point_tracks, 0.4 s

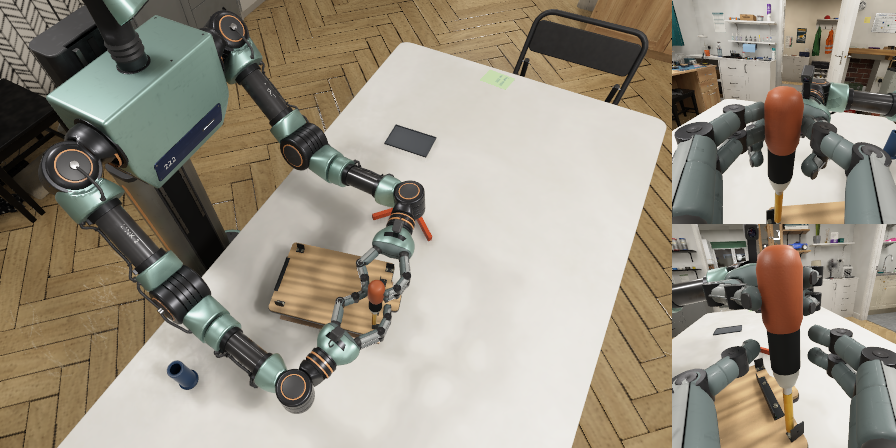R 79 168 932, 66 -64 39, 75 53 -40, 44, tips 0 -31 145, 12 30 147, -12 30 147. L 83 133 900, -37 79 -48, -93 -28 24, 27, tips 0 22 145, 12 -23 146, -12 -23 146. Base. Camera 1088, -5 -56 -83
0: (334.6, 345.6, 0.885)
1: (360.8, 294.0, 0.944)
2: (384.4, 312.3, 0.919)
3: (0.000, -0.031, 0.145)
4: (0.012, 0.030, 0.147)
5: (-0.012, 0.030, 0.147)
10: (393.8, 240.3, 0.958)
11: (364.9, 284.7, 0.906)
12: (387.1, 292.1, 0.894)
13: (0.000, 0.022, 0.145)
14: (0.012, -0.023, 0.146)
15: (-0.012, -0.023, 0.146)
base: (0.000, 0.000, 0.000)

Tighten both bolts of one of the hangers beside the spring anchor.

0: (333.7, 346.0, 0.885)
1: (359.9, 294.6, 0.946)
2: (383.4, 312.7, 0.920)
3: (0.000, -0.030, 0.145)
10: (392.9, 240.8, 0.959)
11: (367.5, 286.3, 0.905)
12: (382.6, 291.4, 0.897)
13: (0.000, -0.009, 0.129)
14: (0.012, 0.002, 0.136)
15: (-0.012, 0.001, 0.136)
